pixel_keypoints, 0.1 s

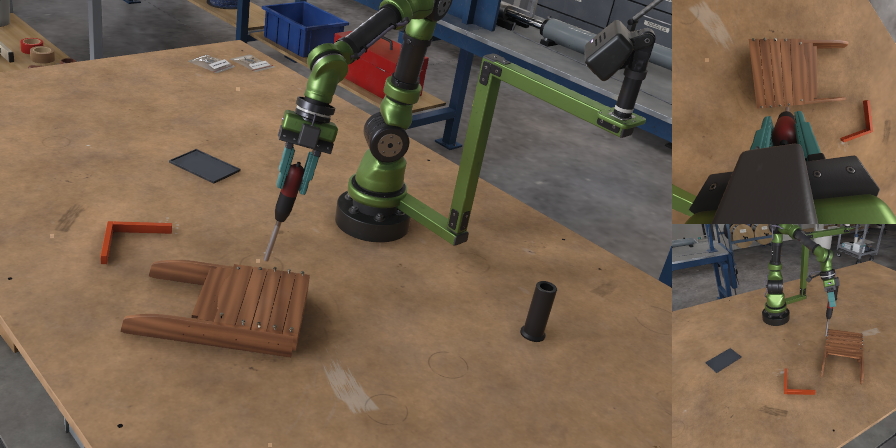R -78 -72 1467, -29 93 24, -95 -25 -18, 31. Camera 1696, 11 -85 -51

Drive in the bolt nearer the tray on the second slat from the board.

R455331499450431497439429502
